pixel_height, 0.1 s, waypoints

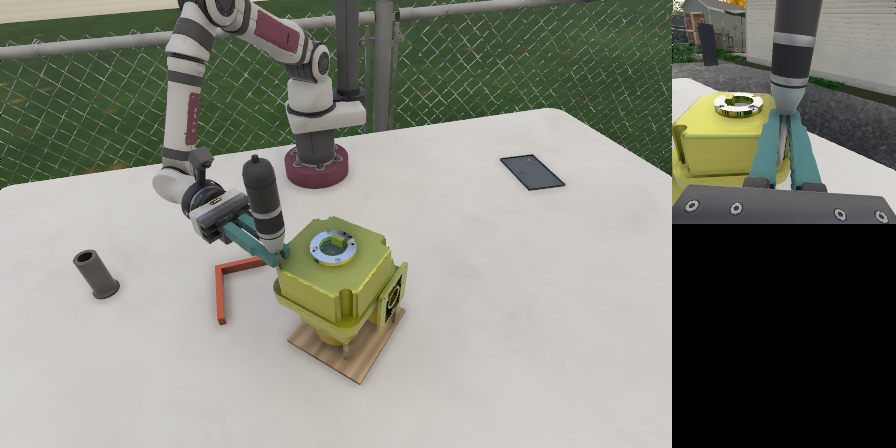R -93 353 352, 75 5 -66, -66 -1 -75, 9. Camera 561, -2 65 76, 100 4 0

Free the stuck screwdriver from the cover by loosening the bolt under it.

R277252206500499501491
